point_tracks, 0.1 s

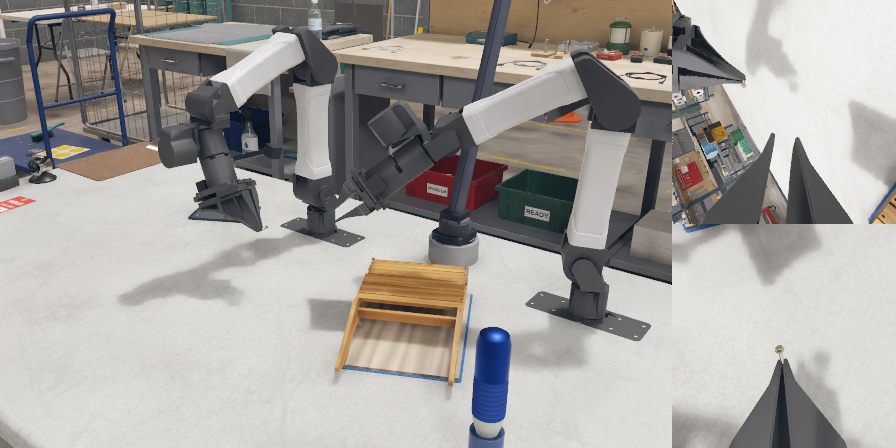R -142 2 1292, 31 95 -1, -39 12 -91, 1. L 0 -17 1260, -80 57 19, 58 82 -1, 16. Camera 618, -2 -92 -38
0: (236.9, 161.7, 1.293)
1: (259.9, 223.6, 1.302)
2: (254.1, 225.1, 1.283)
10: (390.3, 174.3, 1.237)
11: (341.0, 221.7, 1.260)
12: (329.3, 205.1, 1.260)

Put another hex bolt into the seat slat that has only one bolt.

0: (252.3, 161.7, 1.276)
1: (279.5, 222.8, 1.286)
2: (275.4, 224.1, 1.267)
10: (390.4, 175.0, 1.239)
11: (341.0, 222.2, 1.261)
12: (329.4, 205.6, 1.261)
